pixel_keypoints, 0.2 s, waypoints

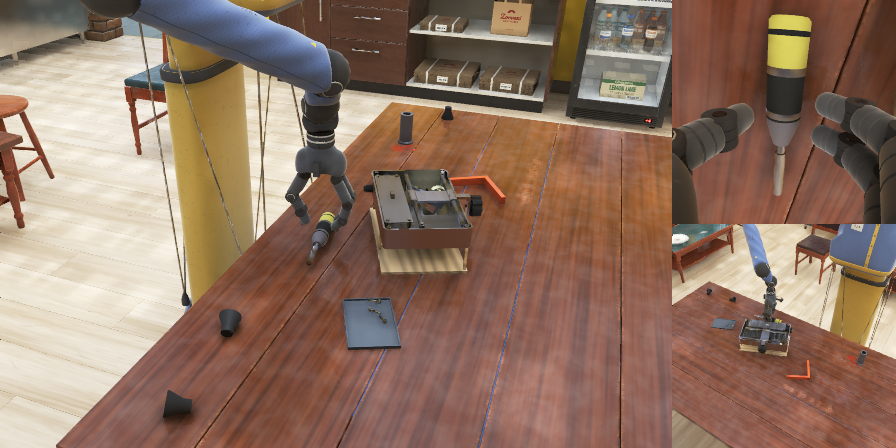R -33 -14 1459, 0 88 48, 98 9 -16, 50, tips 0 -37 177, 15 35 178, -15 35 178. Base. Camera 757, 1 -87 -48

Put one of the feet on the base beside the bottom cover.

R478402476460476475495481474t500499500i500500500m500501500 B500500500
